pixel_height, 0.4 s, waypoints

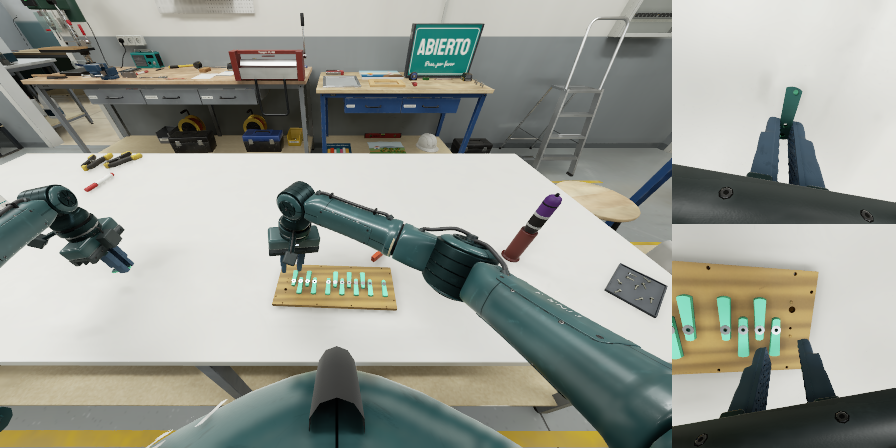R -113 474 366, -18 98 0, -95 -17 -26, 27. L -552 486 378, 11 99 1, -9 0 100, 10. Base. Head 0 42. Camera 547, 0 67 74, 100 0 0

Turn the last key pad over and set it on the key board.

R288272088516447533500 L142269075488457467490 B500500500
